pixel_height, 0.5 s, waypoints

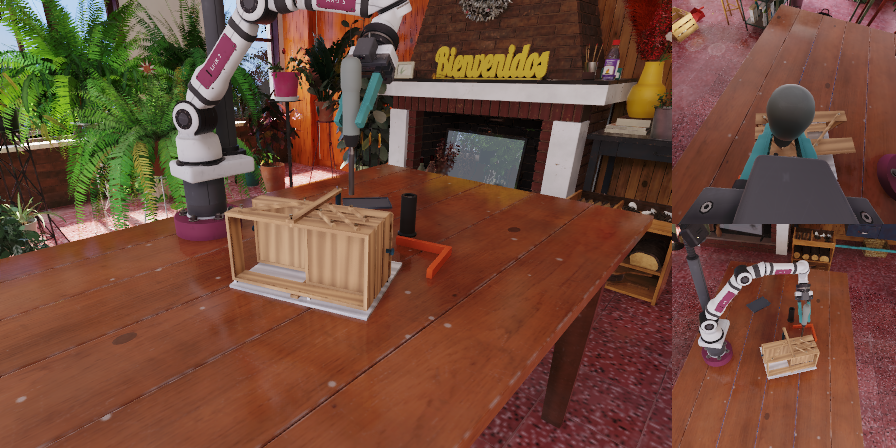R 24 78 697, -33 77 -55, -85 0 52, 29. Camera 395, 0 36 93, 100 1 0

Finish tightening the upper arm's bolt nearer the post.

R350128300500500500471
